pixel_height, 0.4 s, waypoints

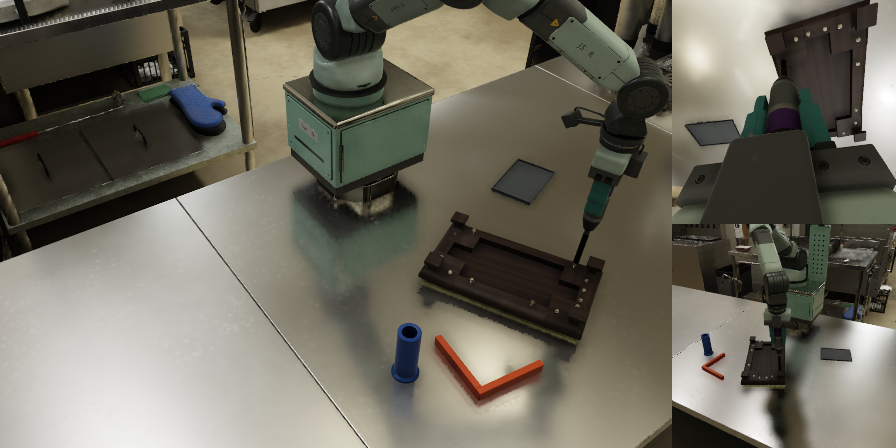R 459 683 857, 0 100 2, -56 2 -83, 33. Camera 882, 0 65 76, 100 0 0

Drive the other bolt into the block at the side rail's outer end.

R596201197499500500467
